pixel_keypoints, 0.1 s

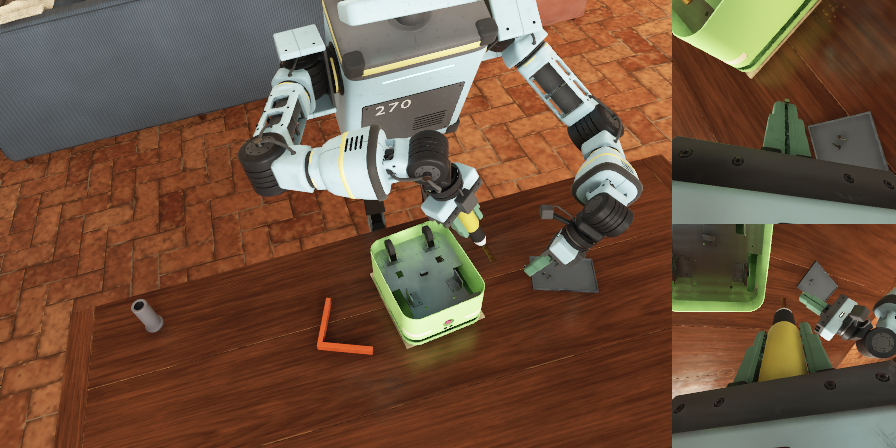R 263 -3 990, 52 52 68, 62 -77 13, 36. L 446 103 1145, -47 58 66, 57 -37 73, 2. Base. Camera 1862, -13 -63 -77

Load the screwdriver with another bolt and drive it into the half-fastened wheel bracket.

R608450508628513505640486502 L733522498689562493689567497 B500500500
